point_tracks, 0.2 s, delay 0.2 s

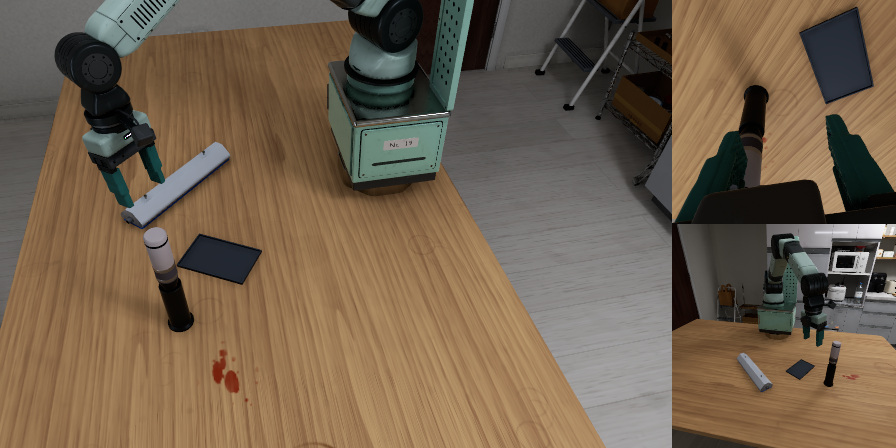R -331 -62 933, 11 76 65, 52 -60 61, 62. Camera 859, 2 -72 -70
0: (113.6, 124.3, 0.856)
1: (121.1, 200.0, 0.908)
2: (157.0, 173.0, 0.958)

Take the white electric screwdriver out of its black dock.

0: (125.3, 145.5, 0.781)
1: (125.9, 224.0, 0.838)
2: (165.1, 194.1, 0.888)
